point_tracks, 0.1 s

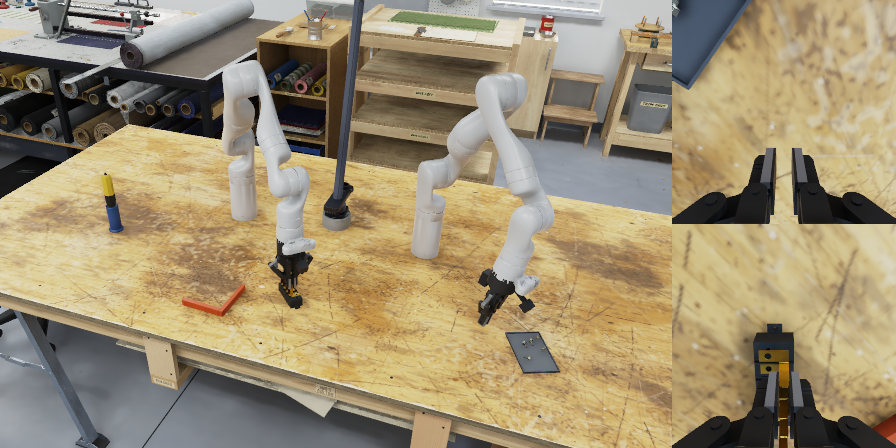R -127 157 1622, -3 85 52, -90 21 -39, 7. L 397 244 1522, -23 83 51, -69 23 -69, 11. Camera 1078, 3 -85 -53
0: (289.5, 243.2, 1.560)
1: (294.4, 277.7, 1.627)
2: (285.7, 280.0, 1.617)
10: (502.1, 279.9, 1.461)
11: (482.0, 317.3, 1.511)
12: (488.0, 313.3, 1.532)

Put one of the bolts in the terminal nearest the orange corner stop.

0: (289.2, 244.5, 1.562)
1: (293.1, 279.1, 1.629)
2: (286.5, 280.9, 1.621)
10: (517.4, 287.1, 1.453)
11: (499.1, 324.3, 1.508)
12: (507.5, 321.4, 1.523)
